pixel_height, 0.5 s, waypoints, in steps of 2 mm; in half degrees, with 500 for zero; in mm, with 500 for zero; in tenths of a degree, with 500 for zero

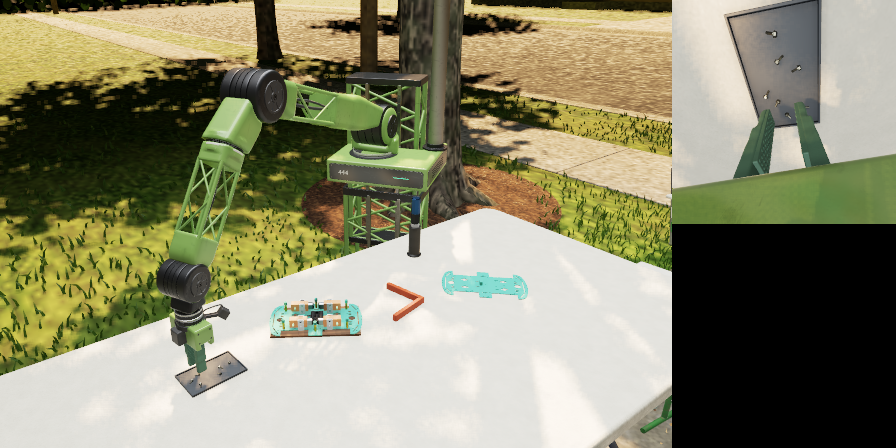R -351 848 1069, 0 100 0, 71 0 -70, 28. Base. Camera 1641, -1 41 91, 100 2 0

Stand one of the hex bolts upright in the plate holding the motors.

R197371396500440499503 B500500500
